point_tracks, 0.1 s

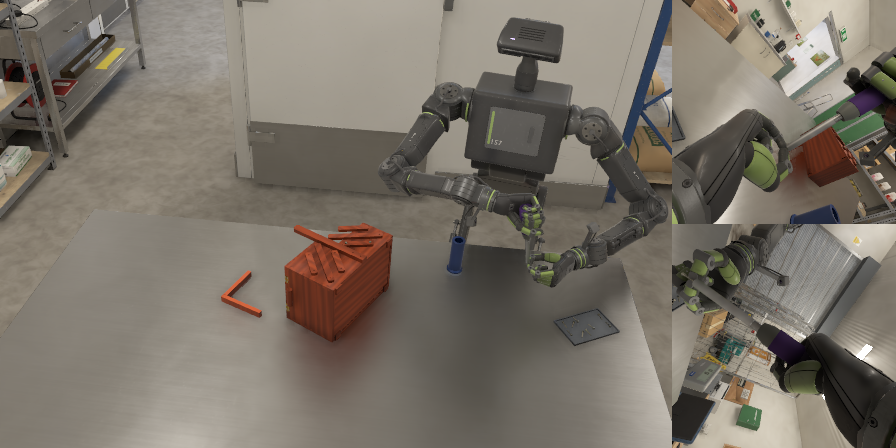R 516 22 1700, 40 67 -63, 92 -30 26, 0, tips 36 63 103, 20 36 70, 5 35 70, -9 31 65, -21 38 55. L 521 111 1855, -98 -11 17, 20 -63 75, 0, tips 18 -41 106, 19 -53 107, 6 -45 63, -10 -43 56, -22 -41 51. Base. Camera 2090, 1 -80 -60
0: (512.6, 201.0, 1.776)
1: (536.1, 232.9, 1.698)
2: (542.7, 230.5, 1.703)
3: (0.036, 0.063, 0.103)
4: (0.020, 0.036, 0.070)
5: (0.005, 0.035, 0.070)
6: (-0.009, 0.031, 0.065)
7: (-0.021, 0.038, 0.055)
10: (569.4, 268.4, 1.834)
11: (524.1, 260.7, 1.863)
12: (524.1, 265.6, 1.848)
13: (0.018, -0.041, 0.106)
14: (0.019, -0.053, 0.107)
15: (0.006, -0.045, 0.063)
16: (-0.010, -0.043, 0.056)
17: (-0.022, -0.041, 0.051)
base: (0.000, 0.000, 0.000)

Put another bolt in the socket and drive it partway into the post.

0: (512.7, 201.9, 1.778)
1: (536.2, 233.6, 1.699)
2: (542.8, 231.2, 1.705)
3: (0.034, 0.065, 0.102)
4: (0.022, 0.045, 0.058)
5: (0.005, 0.043, 0.058)
6: (-0.010, 0.043, 0.053)
7: (-0.020, 0.039, 0.055)
10: (569.6, 268.1, 1.834)
11: (524.3, 260.4, 1.862)
12: (524.3, 265.3, 1.847)
13: (0.019, -0.052, 0.098)
14: (0.022, -0.042, 0.100)
15: (0.006, -0.045, 0.064)
16: (-0.010, -0.043, 0.055)
17: (-0.022, -0.042, 0.052)
